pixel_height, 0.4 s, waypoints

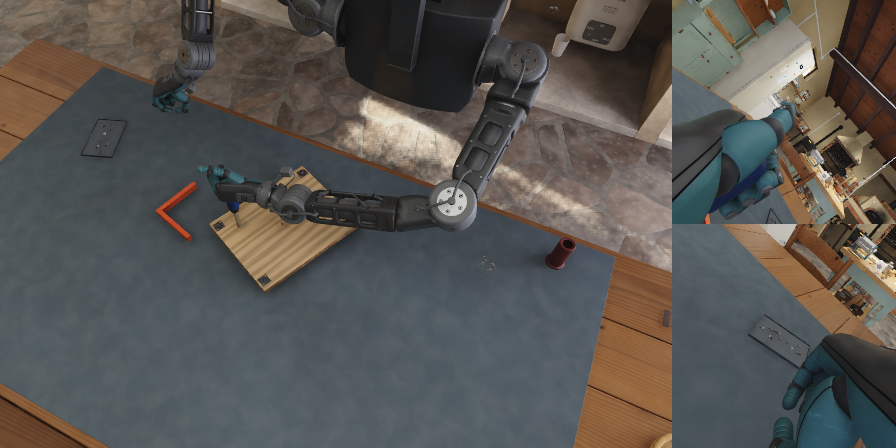R -453 1047 1048, 0 100 0, -99 0 12, 3, tips 17 34 106, 18 60 108, 6 44 74, -10 40 66. L -287 948 788, -56 -3 83, 83 6 56, 0, tips 61 -97 79, 22 -38 73, 5 -38 75, -11 -35 73. Base. Camera 1172, 0 84 54, 100 0 0

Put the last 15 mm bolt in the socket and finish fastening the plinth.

R166116111500500500501t500500500i500499500m500500500r500500500 L214161226501500501500t499500500i500499495m500497496r500499496 B500500500
